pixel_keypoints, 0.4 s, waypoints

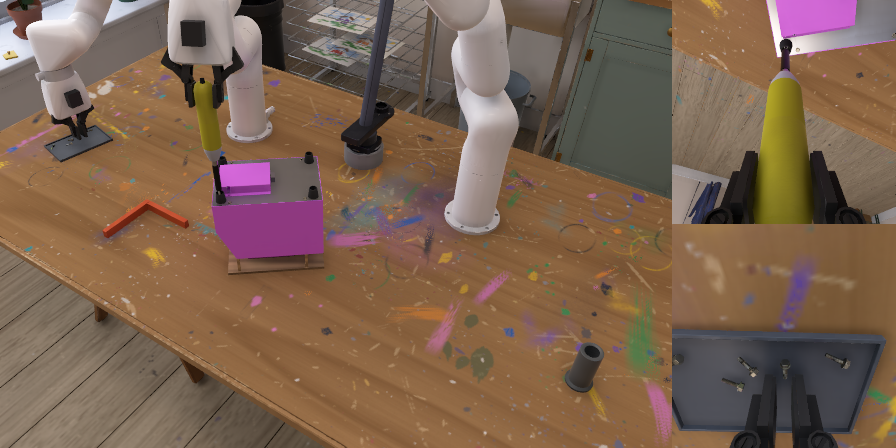R -684 -253 1623, 7 79 60, 70 -47 54, 10. L -218 -220 1015, -3 90 43, 100 5 -3, 33. Camera 928, 1 -75 -66

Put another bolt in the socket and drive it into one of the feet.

R230298504239363504250357504 L365197506375309506363309505
